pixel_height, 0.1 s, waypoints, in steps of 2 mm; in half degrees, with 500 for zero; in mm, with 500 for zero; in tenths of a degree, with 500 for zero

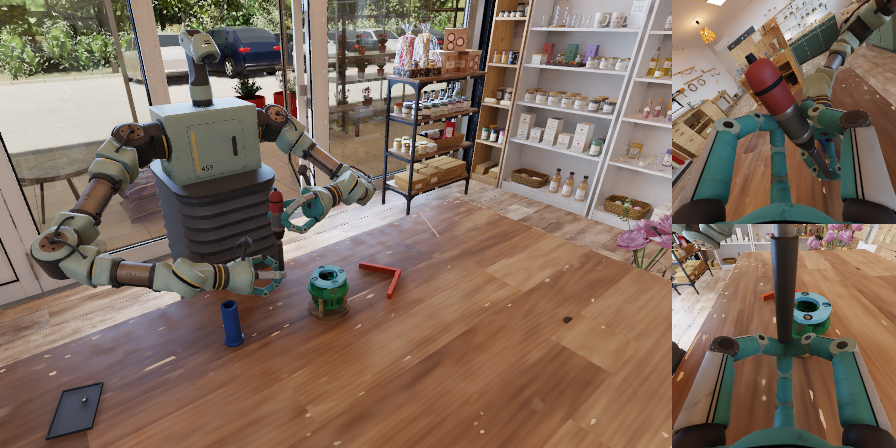R -141 579 847, 82 30 49, 32 48 -82, 0, tips 0 -8 133, 7 6 133, -5 4 132. L -132 417 844, -69 2 -72, -72 0 69, 21, tips 0 29 146, 6 -13 140, -5 -13 140. Base. Camera 1460, 0 46 89, 100 1 0

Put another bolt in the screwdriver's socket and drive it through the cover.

R281273441t500507496i486491485m510493491 L280215524501500500486t500472487i489515490m510516490 B500500500
